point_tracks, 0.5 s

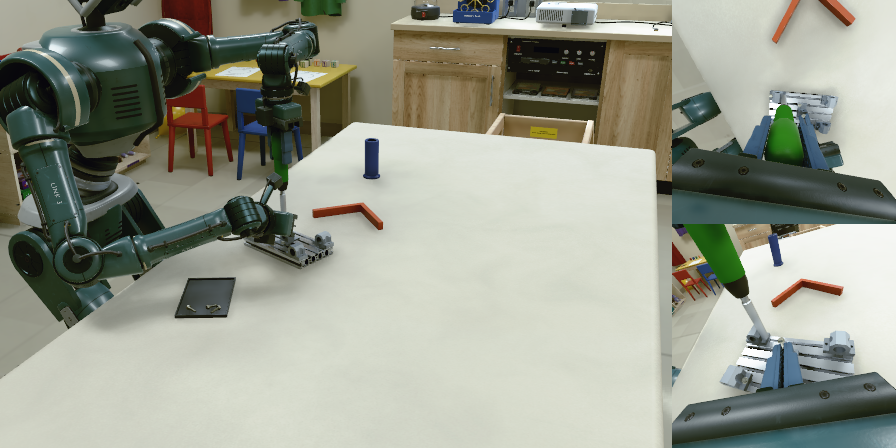R -108 4 1573, 33 9 94, 93 13 -34, 3. L -120 -148 1584, 2 92 40, 62 30 -72, 36. Base. Camera 682, -1 -92 -39
0: (261.2, 219.6, 1.460)
1: (280.2, 224.3, 1.577)
2: (289.8, 225.7, 1.569)
10: (276.8, 100.7, 1.536)
11: (287.1, 158.0, 1.564)
12: (272.4, 152.0, 1.604)
base: (0.000, 0.000, 0.000)

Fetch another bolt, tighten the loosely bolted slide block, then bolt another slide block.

0: (261.5, 221.1, 1.462)
1: (280.8, 226.3, 1.578)
2: (289.2, 227.5, 1.571)
10: (276.6, 91.5, 1.530)
11: (285.2, 148.8, 1.560)
12: (273.1, 144.0, 1.594)
